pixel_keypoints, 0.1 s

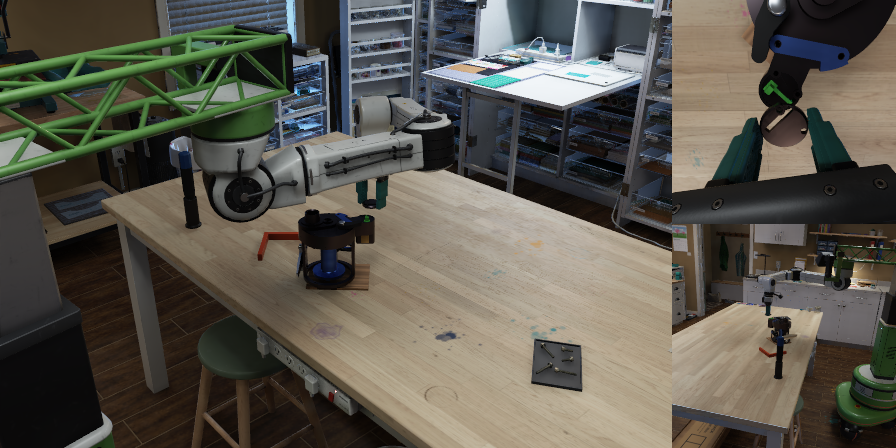R 89 -58 1704, 2 90 44, -77 -26 58, 47. Base. Camera 896, -2 -90 -44

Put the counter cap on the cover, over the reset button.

R530402494540474495521466493 B500500500
